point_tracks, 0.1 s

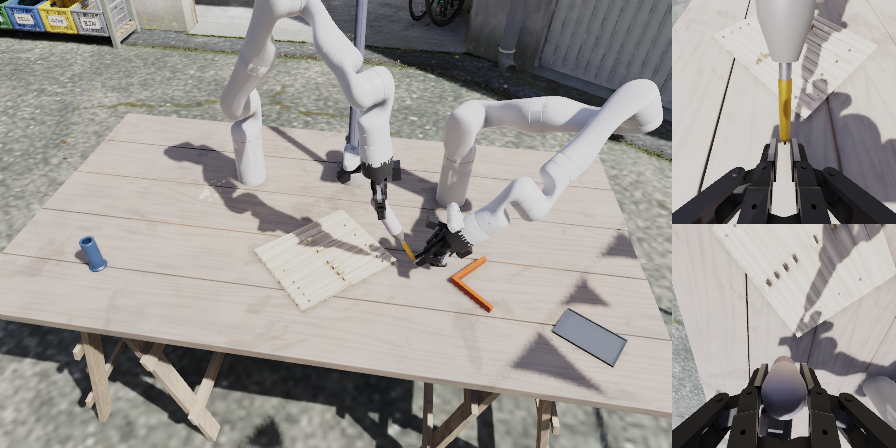R 112 -44 1210, 14 77 62, 5 -63 77, 35. L 231 88 1304, -67 47 58, 16 -67 72, 14. Camera 1017, 0 -73 -68
0: (376.1, 164.1, 1.135)
1: (380.6, 212.2, 1.189)
2: (380.2, 198.6, 1.231)
10: (458.8, 235.7, 1.234)
11: (422.2, 251.7, 1.316)
12: (421.8, 260.9, 1.292)

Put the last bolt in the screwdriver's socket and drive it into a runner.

0: (376.1, 163.2, 1.134)
1: (380.7, 210.2, 1.191)
2: (380.4, 199.1, 1.226)
10: (459.9, 236.3, 1.235)
11: (423.4, 252.3, 1.317)
12: (423.0, 261.5, 1.292)
